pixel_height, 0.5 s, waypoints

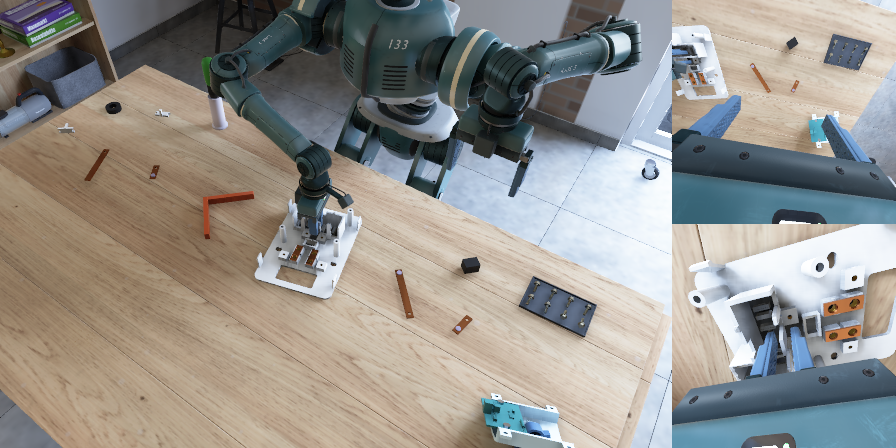R -48 986 872, -1 100 0, -33 0 -95, 20. L 262 658 702, 0 100 0, 82 0 -57, 110. Base. Camera 1027, 0 75 66, 100 0 0

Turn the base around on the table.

R315225040500500500480 B500500500
